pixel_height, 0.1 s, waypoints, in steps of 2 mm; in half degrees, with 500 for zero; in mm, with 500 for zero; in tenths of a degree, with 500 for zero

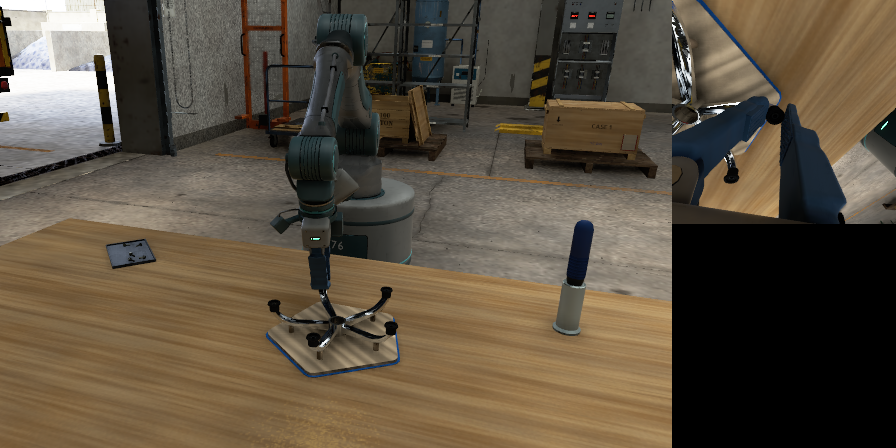R -23 442 937, 5 98 20, 5 -20 98, 20. Base. Camera 1265, 0 34 94, 100 -1 0

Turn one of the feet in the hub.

R321276411500500499517 B499500500
